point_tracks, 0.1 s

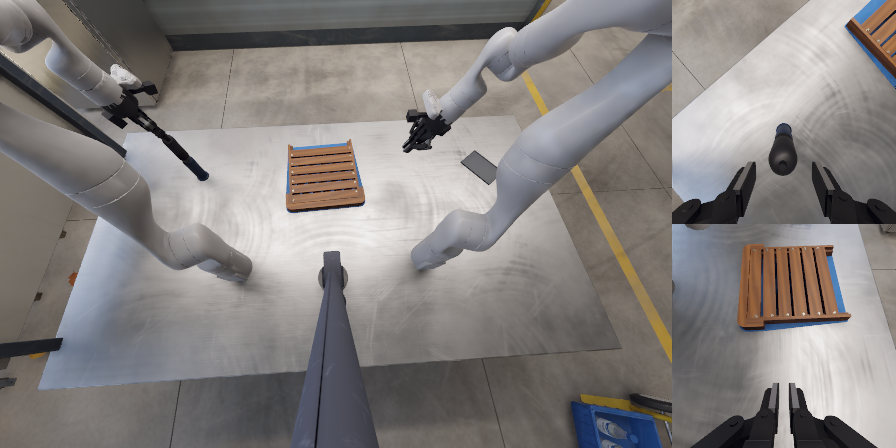R 248 -266 756, -43 35 84, -6 -93 36, 10. L -555 -286 699, 8 26 96, 80 56 -22, 58. Camera 800, 0 -36 -93
0: (437.2, 117.8, 0.656)
1: (409.4, 147.8, 0.751)
2: (407.8, 140.6, 0.762)
10: (118.4, 101.3, 0.584)
11: (165.2, 137.3, 0.691)
12: (149.5, 125.4, 0.708)

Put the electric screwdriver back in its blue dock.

0: (437.2, 117.8, 0.656)
1: (409.3, 147.7, 0.751)
2: (407.8, 140.7, 0.761)
10: (111.2, 94.1, 0.565)
11: (160.4, 132.4, 0.672)
12: (144.6, 120.3, 0.689)
